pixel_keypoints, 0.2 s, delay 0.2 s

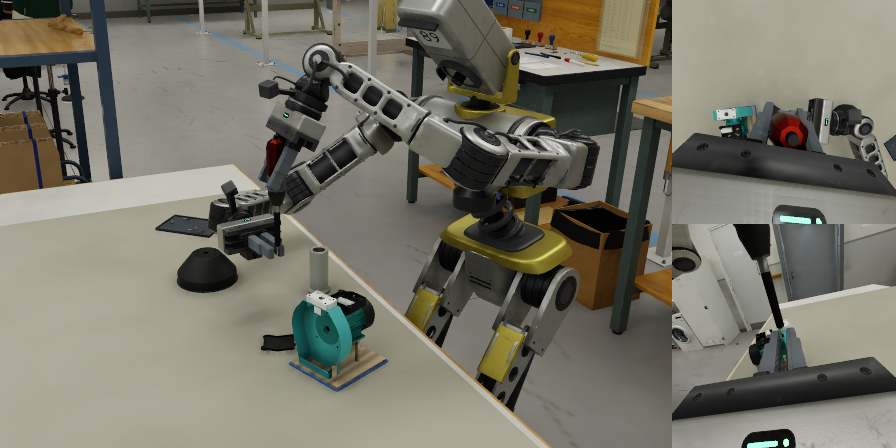R -110 47 1333, 53 29 -79, -85 20 -50, 9. L -110 -76 1268, -44 89 12, -46 -34 82, 30. Base. Camera 724, 1 -93 -38

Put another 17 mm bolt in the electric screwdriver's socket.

R400499521437525523419531522 L493343490456434487467445494 B500500500
